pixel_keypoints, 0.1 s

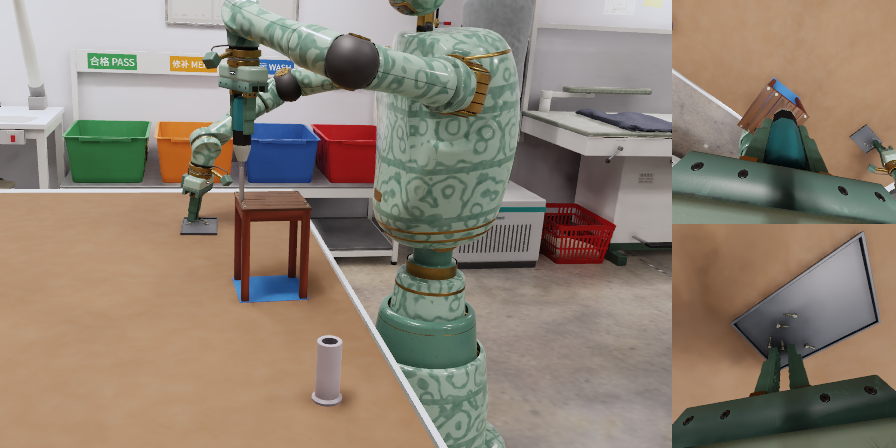R -396 -21 2018, -22 93 31, -19 27 -94, 12. L -186 -194 1452, -5 96 28, -63 -25 73, 34. Base. Camera 588, 5 -96 -28

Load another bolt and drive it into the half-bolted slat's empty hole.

R364426500 L407265500403354492409357509 B500500500
